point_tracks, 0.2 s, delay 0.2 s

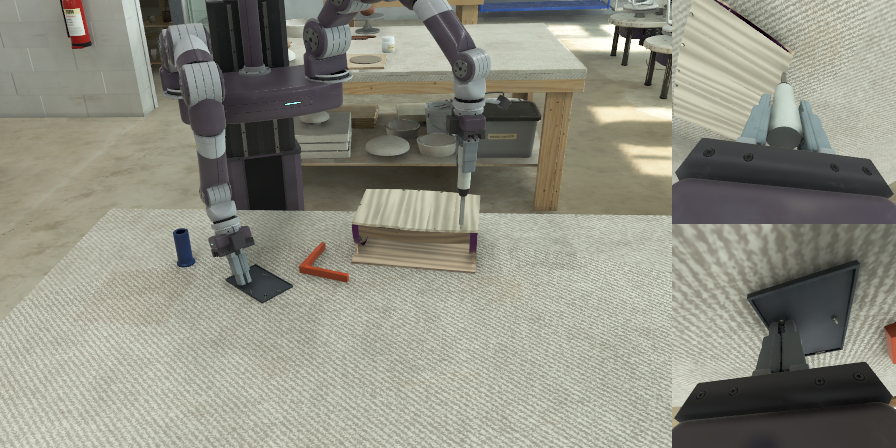R -227 135 1533, 28 95 15, 79 -31 52, 6. L 296 -139 1430, 4 88 47, 15 46 -88, 34. Base. Camera 841, -4 -88 -46
0: (227.5, 231.5, 1.516)
1: (237.7, 279.8, 1.526)
2: (246.9, 276.0, 1.540)
10: (467.3, 111.7, 1.374)
11: (468.3, 166.9, 1.406)
12: (460.5, 158.1, 1.454)
base: (0.000, 0.000, 0.000)

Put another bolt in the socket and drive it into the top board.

0: (227.6, 231.5, 1.516)
1: (237.4, 280.0, 1.526)
2: (247.3, 275.9, 1.541)
10: (466.7, 112.3, 1.377)
11: (466.7, 166.5, 1.413)
12: (460.4, 159.4, 1.452)
